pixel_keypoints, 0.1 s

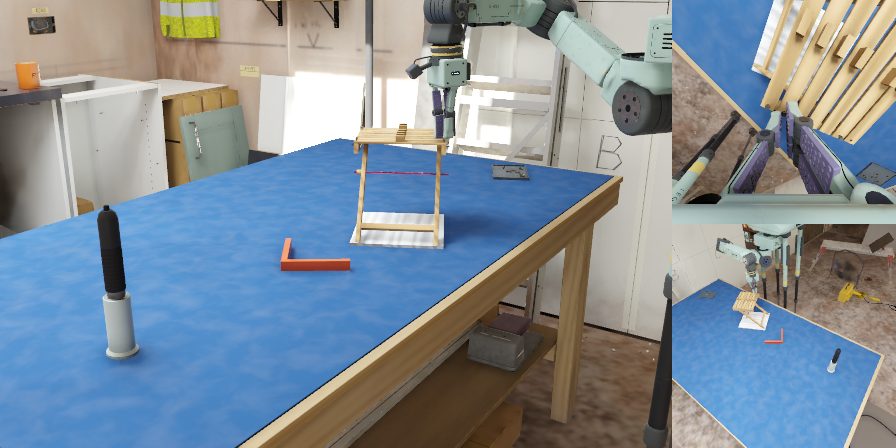R 230 -195 1536, 5 95 32, -29 -29 91, 5. Base. Camera 529, -1 -95 -32

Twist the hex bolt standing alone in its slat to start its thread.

R610273500609361501609359497 B500500500
